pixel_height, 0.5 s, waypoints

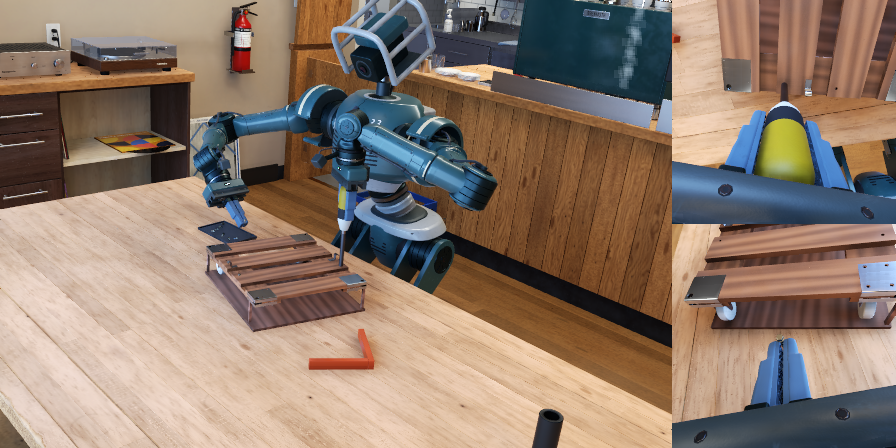R -190 709 1805, 54 59 -60, -74 -1 -67, 2. L 71 590 1613, 1 100 0, -33 1 95, 35. Base. Camera 803, 3 36 93, 100 -8 0

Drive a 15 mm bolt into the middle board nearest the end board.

R241221093500500500498 L345209217500501500465 B500500500
